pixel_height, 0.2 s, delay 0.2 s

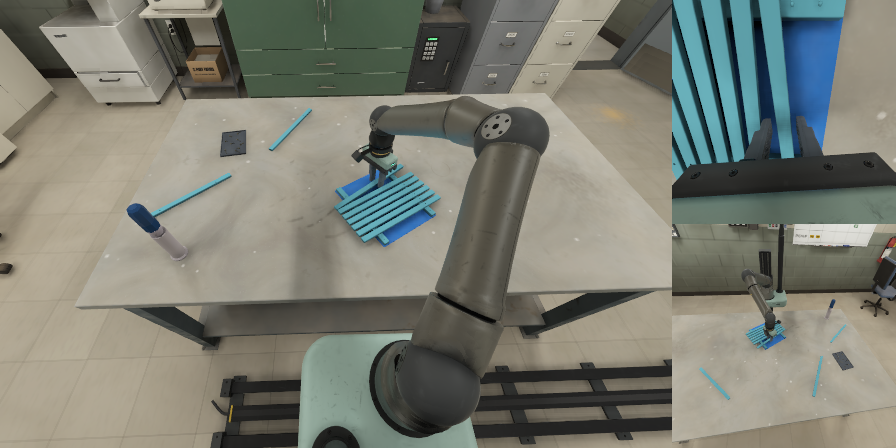R 139 644 634, 4 100 -2, -62 4 78, 30. Base. Camera 670, 0 82 57, 100 0 0

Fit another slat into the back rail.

R376178032477510486500
